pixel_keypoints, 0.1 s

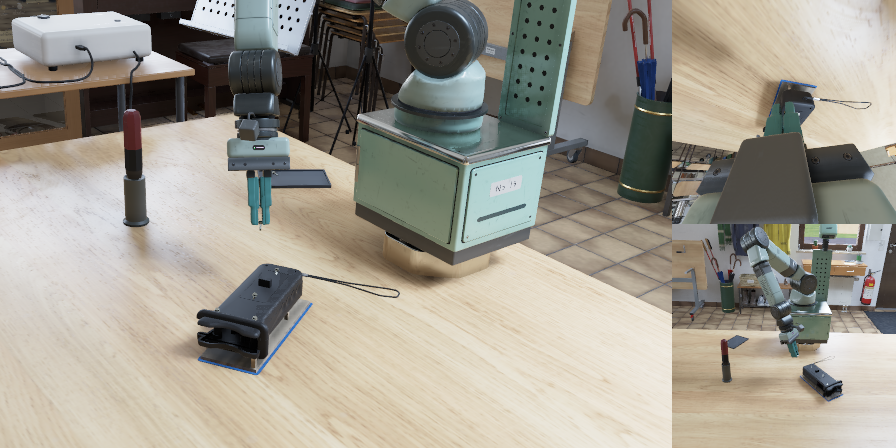R -119 -11 1314, 3 100 6, 99 -3 14, 6. Camera 1405, 6 -91 -40

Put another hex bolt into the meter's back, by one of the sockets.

R426398490422513490436513489
